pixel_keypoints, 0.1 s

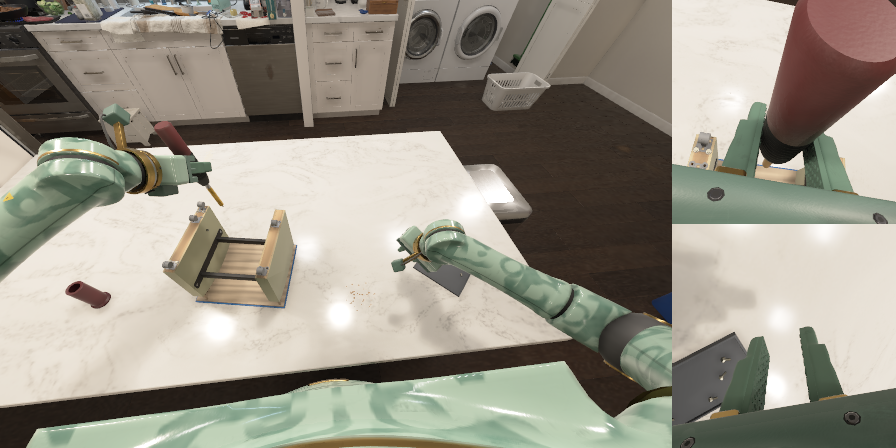R 200 83 680, -8 22 97, -68 -72 11, 26. L -294 -121 509, 15 -27 95, 99 4 -15, 29. Base. Camera 680, 0 -61 -79

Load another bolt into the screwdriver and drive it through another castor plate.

R596525529585550515570539516 L290417509345414516336414505
